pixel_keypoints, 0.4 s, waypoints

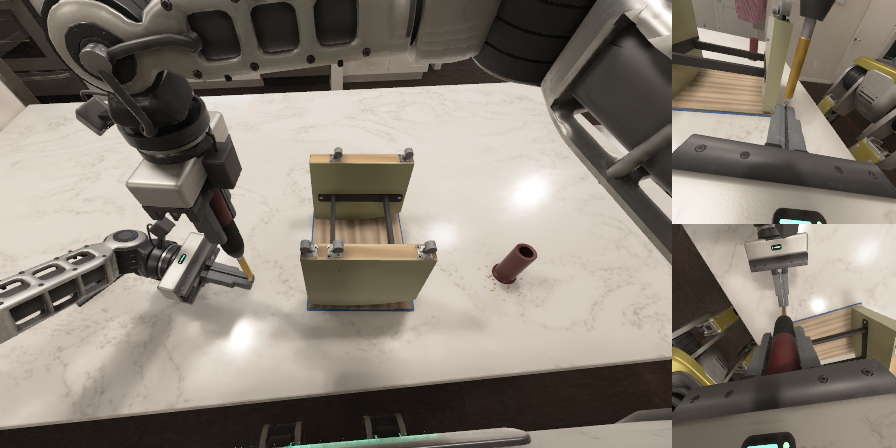R -145 -2 357, 0 60 80, 8 -80 60, 30. L -157 99 494, 97 25 2, -19 78 -59, 2. Base. Head -4 53. Camera 1307, 0 -60 -80

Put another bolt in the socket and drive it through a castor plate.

R343376494379515504389477488 L342557497407588500411576494 B500500500 E500500
